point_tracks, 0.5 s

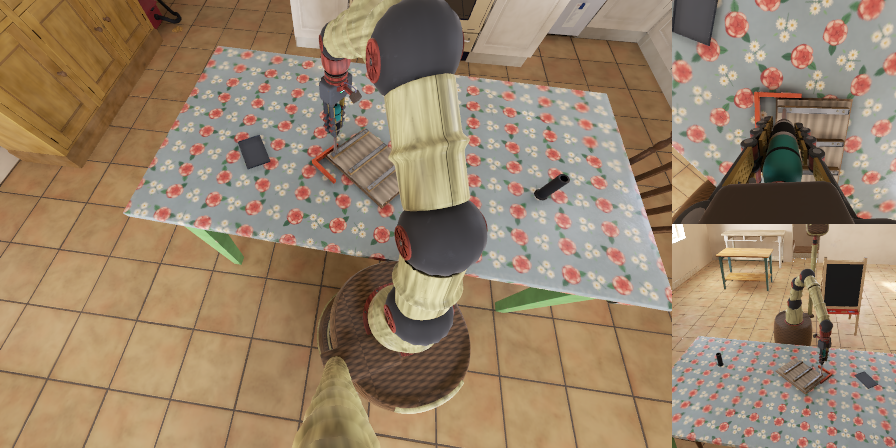R -2 -338 893, -1 40 92, 69 -66 29, 34. Base. Camera 1622, 0 -40 -92
0: (334.8, 94.5, 0.783)
1: (329.0, 128.8, 0.885)
2: (339.9, 120.2, 0.901)
base: (0.000, 0.000, 0.000)

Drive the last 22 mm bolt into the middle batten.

0: (333.4, 86.4, 0.764)
1: (331.3, 119.8, 0.871)
2: (335.5, 116.5, 0.877)
